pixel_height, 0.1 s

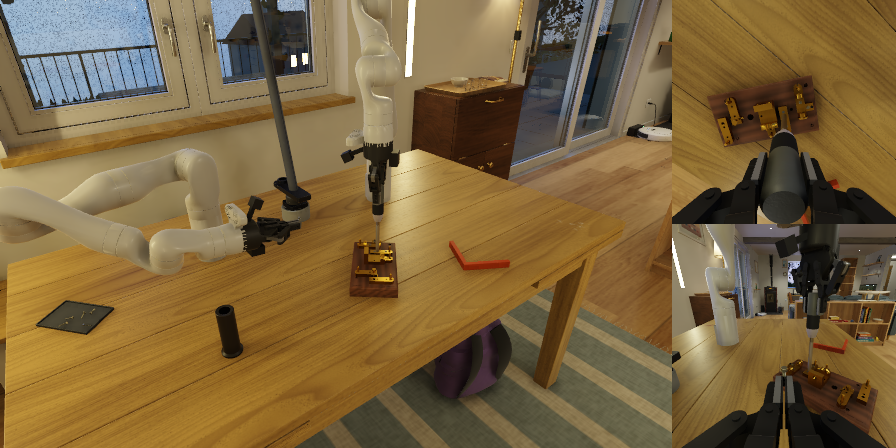R -130 515 944, 82 12 57, 57 0 -82, 2. L 98 464 1019, 1 100 -1, 28 1 96, 31. Camera 687, -1 48 88, 100 3 0

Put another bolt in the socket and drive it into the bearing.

R290225173500500500498 L377184247500500500469
